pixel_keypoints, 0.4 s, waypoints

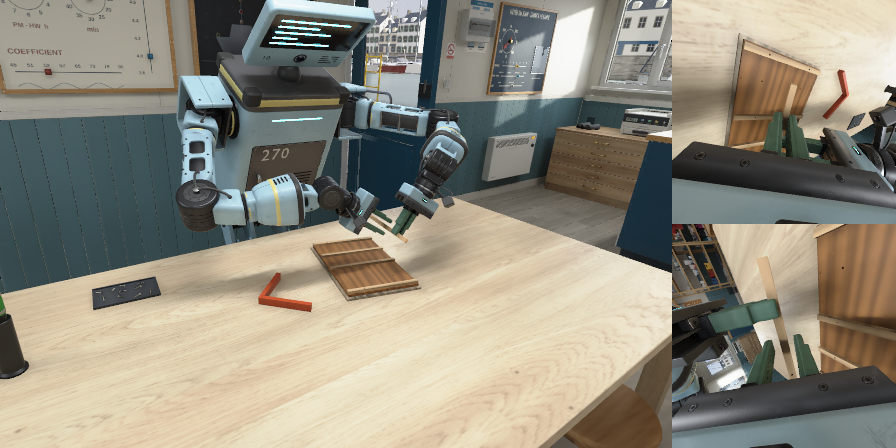R 133 4 1156, 74 40 54, -52 85 9, 28. L 168 20 1120, -52 85 9, -74 -40 -54, 7. Base. Camera 1321, 3 -93 -37

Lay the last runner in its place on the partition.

R515475501 L584453500558508502563511498 B500500500
